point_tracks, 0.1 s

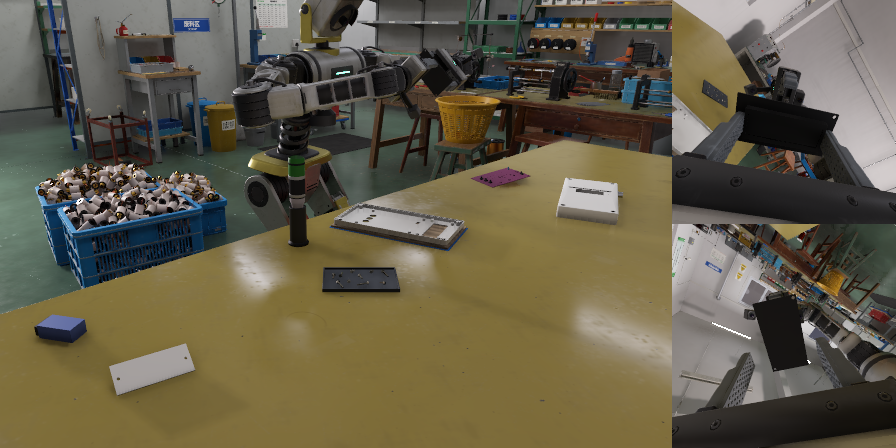R 215 -375 1365, 53 -30 79, -60 53 60, 74. L 255 -398 1423, -54 30 -79, -59 -80 10, 88. Base. Camera 490, 0 -93 -36
0: (399.4, 78.4, 1.270)
1: (433.2, 61.1, 1.337)
2: (407.6, 86.9, 1.393)
10: (449.0, 68.1, 1.517)
11: (419.4, 55.8, 1.429)
12: (444.5, 87.5, 1.418)
base: (0.000, 0.000, 0.000)

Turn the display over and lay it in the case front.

0: (400.2, 78.4, 1.274)
1: (434.1, 61.0, 1.341)
2: (408.5, 86.7, 1.397)
10: (449.0, 68.1, 1.517)
11: (420.5, 57.2, 1.428)
12: (443.3, 86.0, 1.418)
